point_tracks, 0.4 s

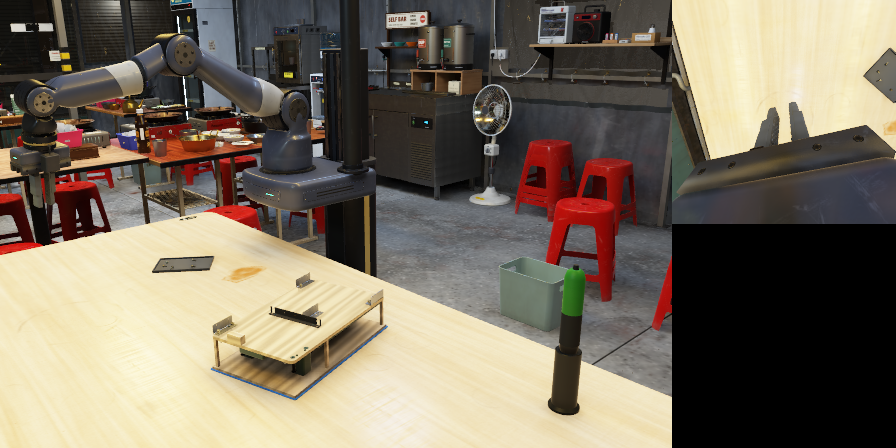R -642 -53 1357, -11 92 38, 56 -26 79, 17. Base. Camera 1332, -3 -96 -29
0: (39.1, 146.3, 1.312)
1: (35.1, 201.0, 1.342)
2: (50.9, 197.2, 1.372)
base: (0.000, 0.000, 0.000)

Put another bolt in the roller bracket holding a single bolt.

0: (47.5, 154.7, 1.343)
1: (51.5, 209.2, 1.372)
2: (66.6, 203.5, 1.404)
